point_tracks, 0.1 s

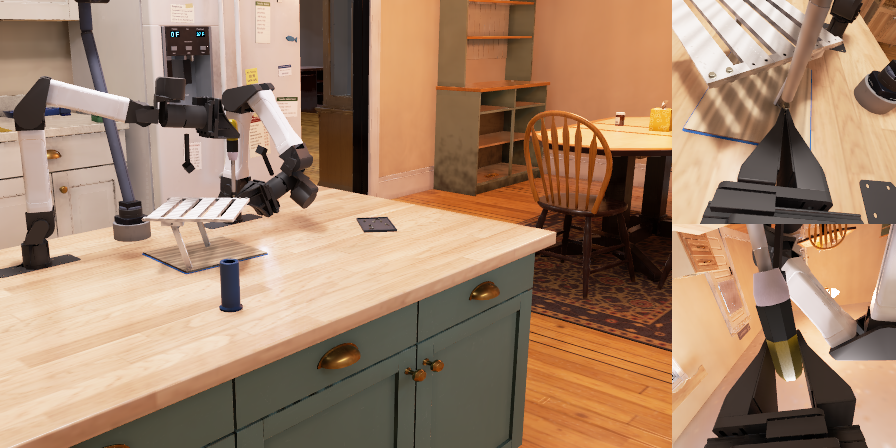R -269 -232 1920, 81 -5 58, -58 -20 79, 27. L -265 -70 1968, -66 53 -54, -70 -18 69, 1. Camera 548, 0 -97 -25
0: (189.4, 133.3, 1.851)
1: (236.2, 135.2, 1.901)
2: (227.8, 133.3, 1.939)
10: (267.9, 174.9, 2.032)
11: (233.8, 196.4, 1.975)
12: (238.7, 197.6, 1.961)

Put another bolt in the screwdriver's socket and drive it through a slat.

0: (189.4, 133.3, 1.851)
1: (235.3, 135.0, 1.905)
2: (228.7, 133.5, 1.935)
10: (268.6, 173.0, 2.031)
11: (234.6, 194.4, 1.973)
12: (239.2, 195.4, 1.959)
